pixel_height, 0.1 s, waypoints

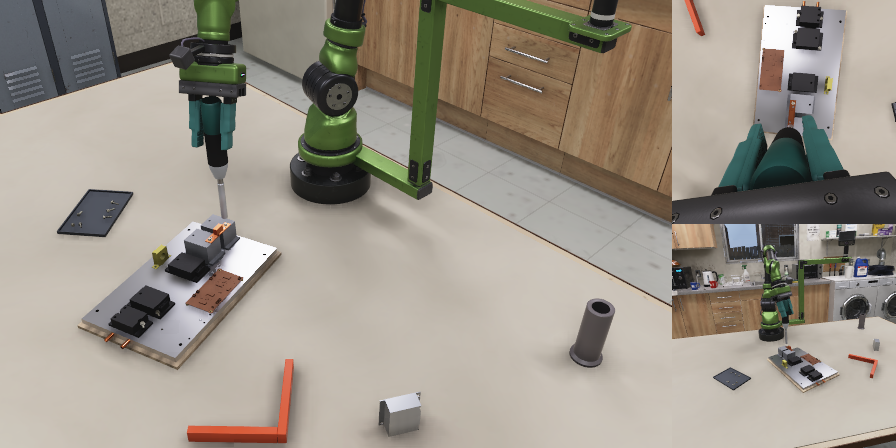R -202 520 941, -7 94 -35, -98 0 19, 38. Camera 757, 0 59 81, 100 0 0

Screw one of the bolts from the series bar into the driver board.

R212145227500499500463
